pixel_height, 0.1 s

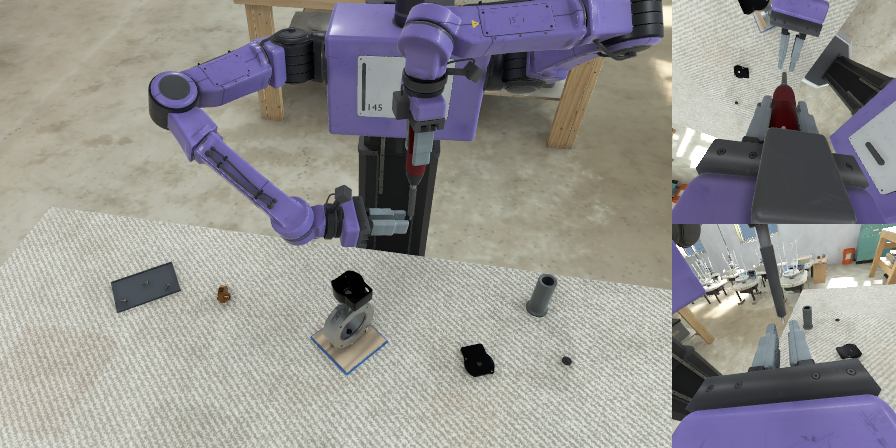R 107 756 740, 97 18 14, 14 0 -99, 18. L 127 580 742, 0 100 0, -17 0 99, 35. Camera 1008, -2 72 70, 100 3 0

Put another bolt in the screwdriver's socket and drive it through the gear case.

R377221256499500502500 L414145439500495500465
